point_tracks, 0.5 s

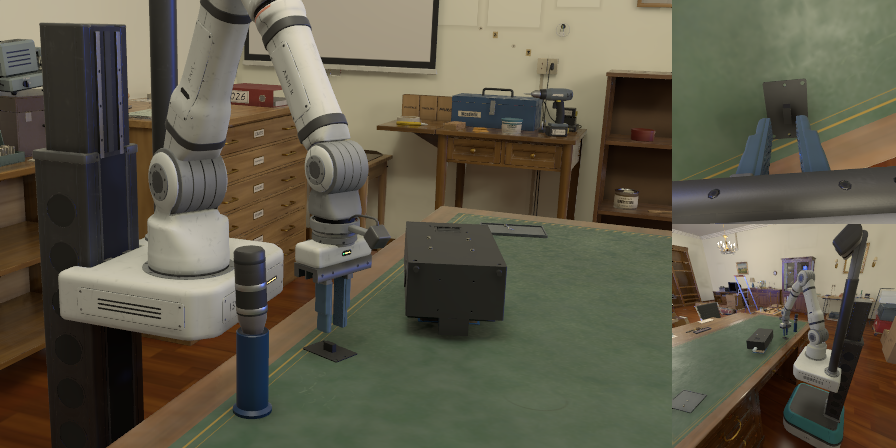R -5 139 1184, -3 97 24, -69 16 -70, 22. Base. Camera 461, 3 -97 -24
0: (333.4, 238.9, 1.155)
1: (341.3, 316.0, 1.199)
2: (321.0, 323.0, 1.170)
base: (0.000, 0.000, 0.000)

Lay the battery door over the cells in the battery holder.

0: (332.6, 243.6, 1.156)
1: (340.6, 320.5, 1.200)
2: (320.4, 327.6, 1.171)
